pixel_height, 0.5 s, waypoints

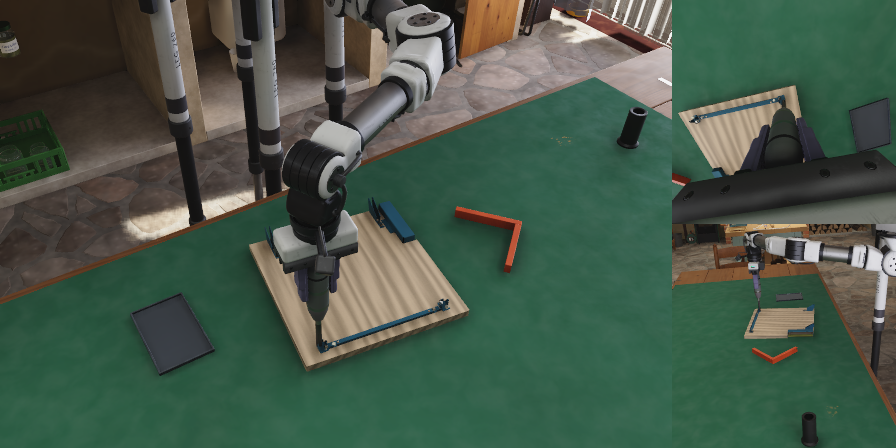R -28 740 676, 0 100 0, -92 0 -39, 35. Base. Camera 896, 0 67 74, 100 0 0

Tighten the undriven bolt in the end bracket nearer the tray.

R316285160499500500465 B500501500
